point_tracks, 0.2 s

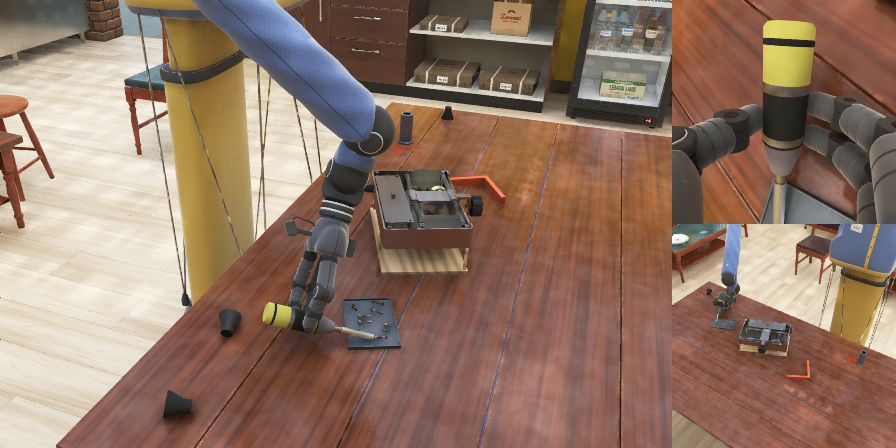R -51 163 1140, -27 96 -8, -29 0 96, 31, tips 0 -27 176, 15 26 178, -15 27 178. Base. Camera 757, 1 -87 -48
0: (324.5, 249.9, 1.149)
1: (309.5, 317.9, 1.115)
2: (302.4, 313.9, 1.164)
3: (0.000, -0.027, 0.176)
4: (0.015, 0.026, 0.178)
5: (-0.015, 0.027, 0.178)
base: (0.000, 0.000, 0.000)

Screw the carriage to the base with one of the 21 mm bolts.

0: (326.5, 248.8, 1.151)
1: (309.2, 315.7, 1.123)
2: (304.1, 312.9, 1.157)
3: (0.000, -0.007, 0.169)
4: (0.015, 0.010, 0.172)
5: (-0.015, 0.010, 0.172)
